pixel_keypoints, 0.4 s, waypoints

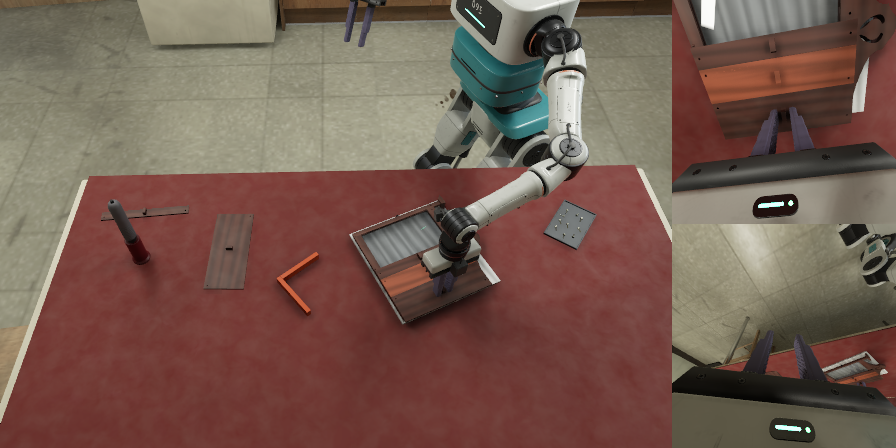R 57 -568 1695, -21 84 50, 85 41 -34, 40. L 268 161 1375, 2 61 79, 91 -34 24, 22. Base. Camera 1235, -2 -61 -79

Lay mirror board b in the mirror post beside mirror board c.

L614543481614579482600589482
